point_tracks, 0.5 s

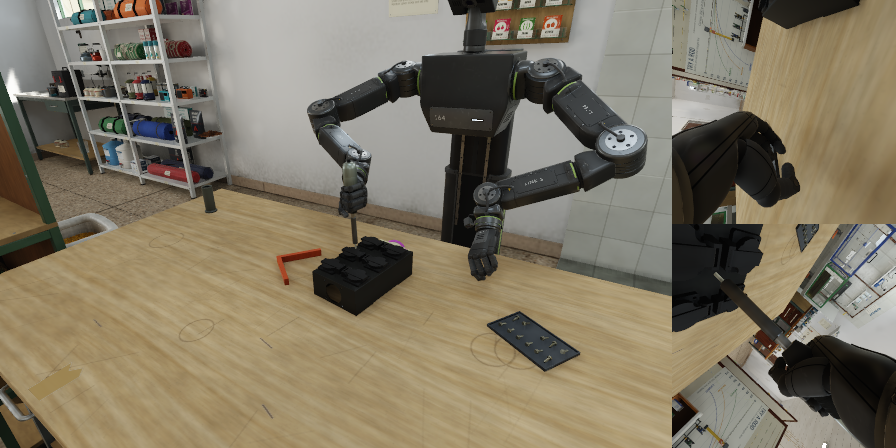R 2 -36 916, -71 43 -56, 70 40 -59, 0, tips 31 55 85, 16 28 63, 5 26 63, -7 22 60, -17 22 59. L 368 133 961, 33 94 3, 74 -28 61, 6, tips 14 -26 90, 15 -53 92, 5 -36 62, -8 -34 55, -18 -33 50. Base. Camera 577, -5 -91 -42
0: (370.2, 187.9, 0.983)
1: (332.8, 205.9, 0.922)
2: (338.9, 209.1, 0.910)
3: (0.031, 0.055, 0.085)
4: (0.016, 0.028, 0.063)
5: (0.005, 0.026, 0.063)
6: (-0.007, 0.022, 0.060)
7: (-0.017, 0.022, 0.059)
10: (470.8, 231.1, 0.957)
11: (489.5, 275.9, 0.969)
12: (484.0, 279.8, 0.953)
13: (0.014, -0.026, 0.090)
14: (0.015, -0.053, 0.092)
15: (0.005, -0.036, 0.062)
16: (-0.008, -0.034, 0.055)
17: (-0.018, -0.033, 0.050)
base: (0.000, 0.000, 0.000)

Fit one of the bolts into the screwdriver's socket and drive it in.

0: (353.7, 191.2, 0.979)
1: (312.8, 206.7, 0.922)
2: (318.1, 210.2, 0.909)
3: (0.028, 0.060, 0.083)
4: (0.017, 0.037, 0.045)
5: (0.004, 0.038, 0.046)
6: (-0.009, 0.036, 0.042)
7: (-0.018, 0.033, 0.038)
10: (504.3, 247.1, 0.855)
11: (508.8, 290.9, 0.908)
12: (511.9, 297.2, 0.884)
15: (0.005, -0.037, 0.062)
17: (-0.017, -0.033, 0.050)
